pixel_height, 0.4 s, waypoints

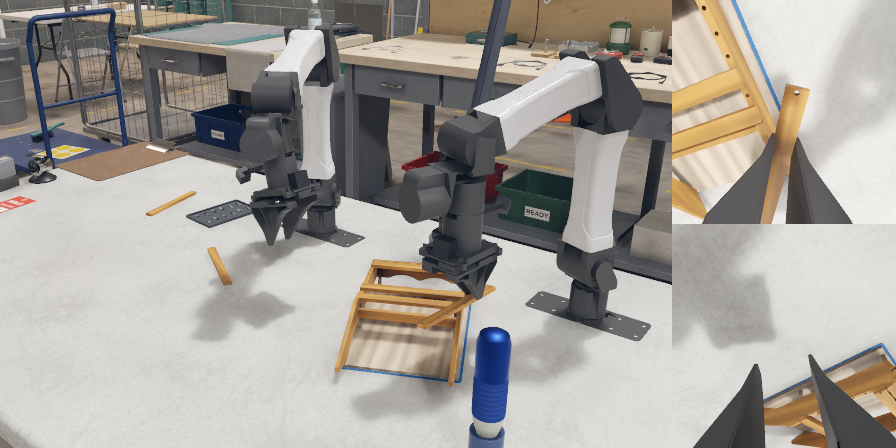R -112 504 1166, 17 96 -22, 68 4 73, 39. L 205 516 971, -1 100 -1, 69 0 -72, 15. Camera 618, -1 38 92, 100 2 0

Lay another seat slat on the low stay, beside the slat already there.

R240232100510523508504 L454269104500565499490
